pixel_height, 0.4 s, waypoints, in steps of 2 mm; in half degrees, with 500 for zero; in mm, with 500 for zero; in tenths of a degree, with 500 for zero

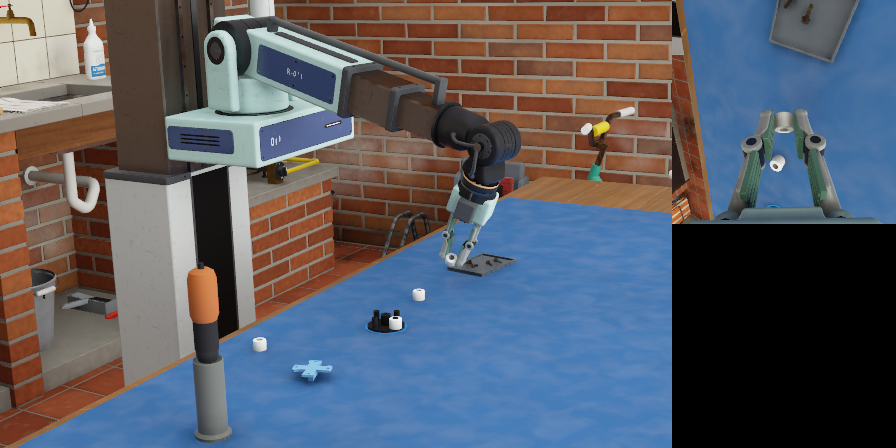R 187 559 1923, -28 92 28, 86 37 -35, 20. Base. Camera 1379, -1 25 97, 100 4 0

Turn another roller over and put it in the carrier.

R417276411449523528489
